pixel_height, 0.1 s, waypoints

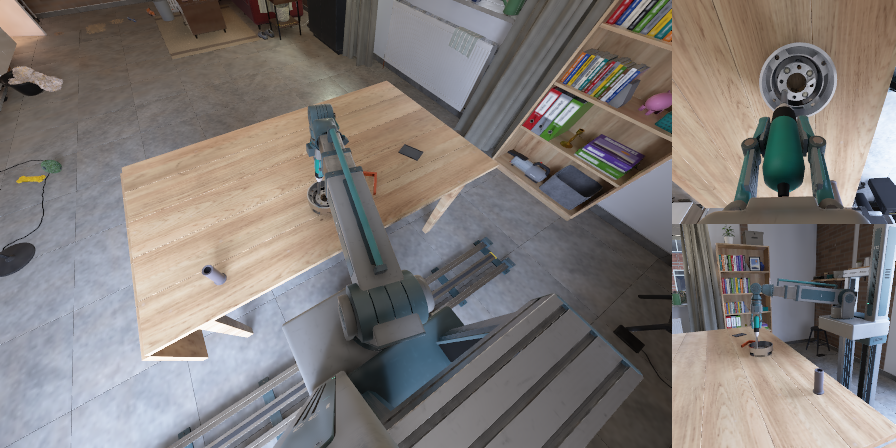R -65 644 645, -8 100 3, 39 6 -92, 34. Base. Camera 844, 0 85 52, 100 0 0

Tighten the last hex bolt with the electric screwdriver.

R319170193499500500466 B500500500
